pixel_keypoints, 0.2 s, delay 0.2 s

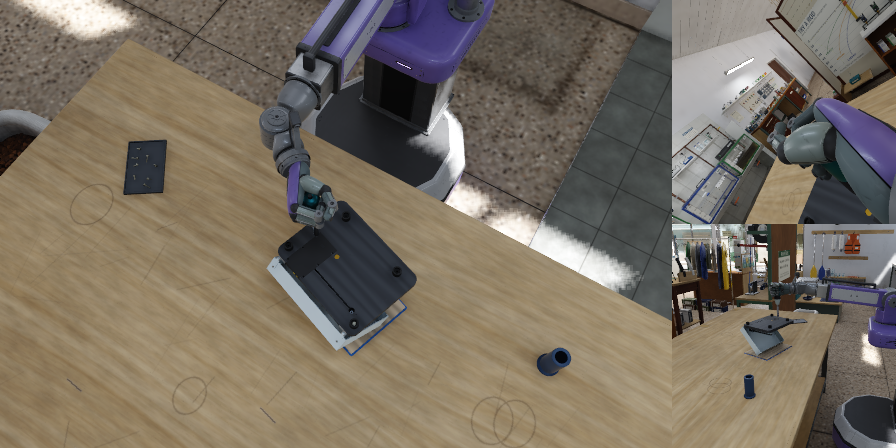R 8 -11 1037, 87 45 -21, -50 78 -39, 0, tips 36 65 102, 18 32 74, 6 29 74, -8 26 69, -20 27 71. Base. Camera 1300, -2 -39 -92

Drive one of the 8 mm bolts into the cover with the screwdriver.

R446446503506485504500498504t498502499i500500499m500500500r499503484l503499476 B500500500
